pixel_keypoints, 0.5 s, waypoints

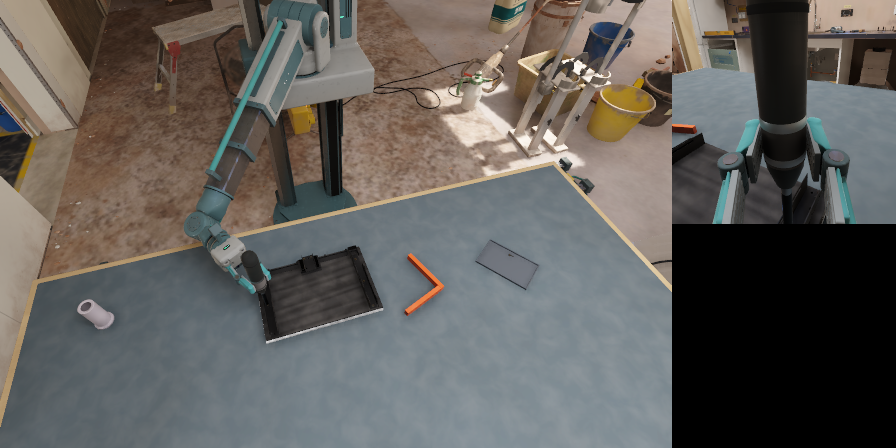R -183 130 847, 72 53 -45, -69 58 -43, 34. Base. Camera 909, -3 -61 -79

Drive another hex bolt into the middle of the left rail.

R391540504425579495418587512
